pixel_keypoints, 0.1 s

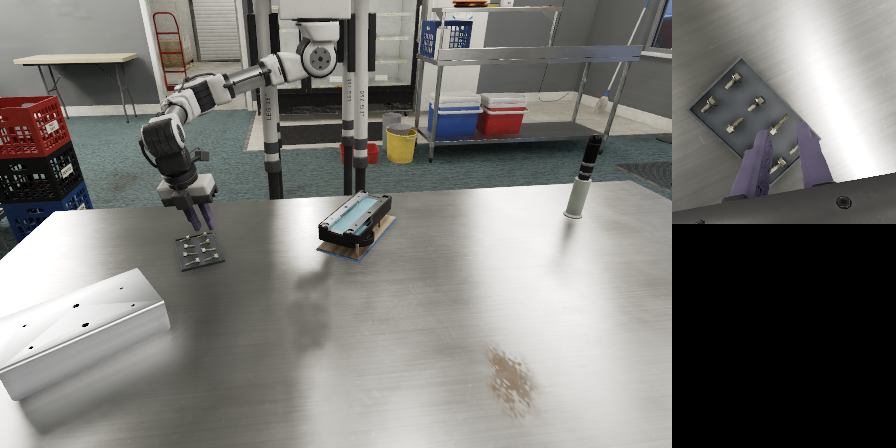R -305 0 935, 15 76 63, 99 -7 -15, 24. Base. Camera 520, -1 -88 -47

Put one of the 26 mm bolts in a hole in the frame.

R336442496358501505372501492 B500500500
